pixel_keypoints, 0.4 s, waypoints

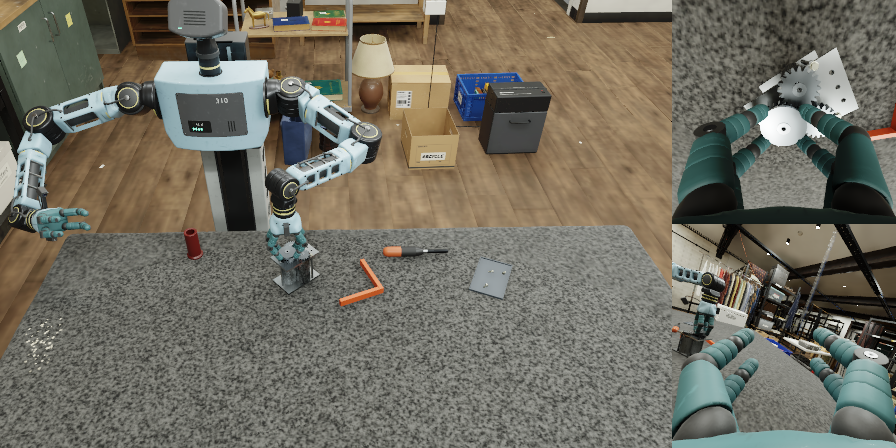R -669 -1 1400, 83 6 -55, -55 21 -81, 59, tips 19 -38 131, 19 37 131, -19 37 131, -19 -37 130. L -134 75 1523, 0 79 62, 99 -11 13, 28, tips 19 22 131, 19 -23 130, -19 -22 130, -19 22 130. Base. Camera 1146, 0 -77 -63

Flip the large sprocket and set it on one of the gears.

R211494500253493502221504497t500500500i500500500m500500500r500500500 L448488501456539500445540502t498477491i508535482m507535480r507465481 B500500500
